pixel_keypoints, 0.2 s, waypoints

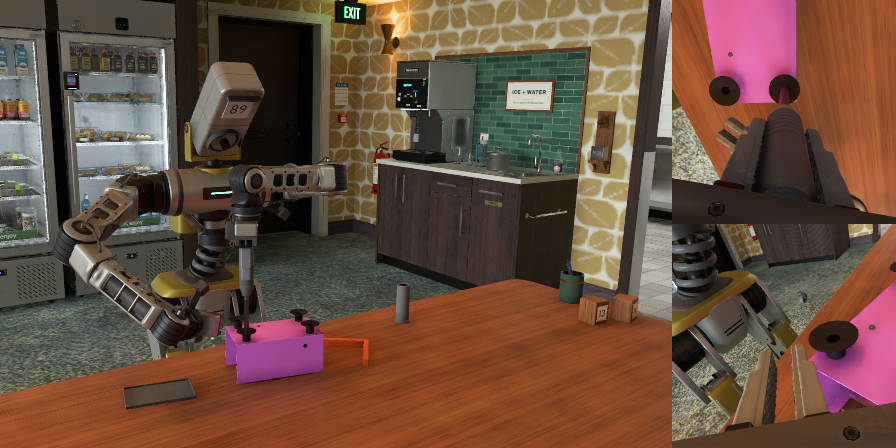R -289 219 1484, 24 4 97, 96 16 -24, 14. L -201 108 1405, -3 98 19, 12 20 -97, 32. Base. Camera 1411, 2 -98 -20

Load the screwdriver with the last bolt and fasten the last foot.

R355645500371634500384638500 L410494500410576503410568497 B501500500
